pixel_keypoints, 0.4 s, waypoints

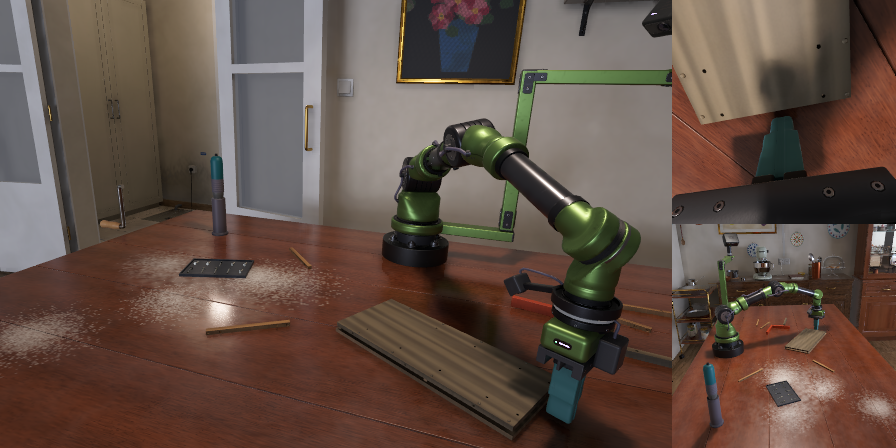R 281 228 508, -4 96 27, 76 -15 64, 0. Camera 371, 3 -96 -27

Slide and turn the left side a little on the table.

R730634525709765524715755524
